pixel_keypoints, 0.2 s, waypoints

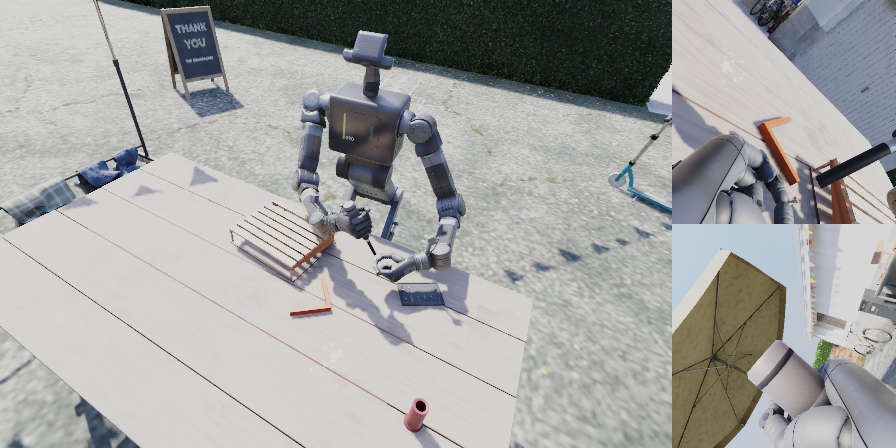R 117 -38 1037, 88 -39 -26, -2 52 -85, 0, tips 36 63 103, 20 35 72, 5 35 74, -9 29 69, -21 28 68. L 129 124 1185, -87 -26 42, 46 -71 53, 0, tips 18 -41 105, 19 -54 107, 6 -45 63, -10 -43 56, -22 -42 51. Base. Camera 948, 5 -76 -65

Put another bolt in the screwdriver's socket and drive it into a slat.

R503502499538477500538482500t498511493i502510483m500505477r498513480l499512480 L570568498538549498535555498t500496498i501505496m500501501r500500500l500500500 B500500500
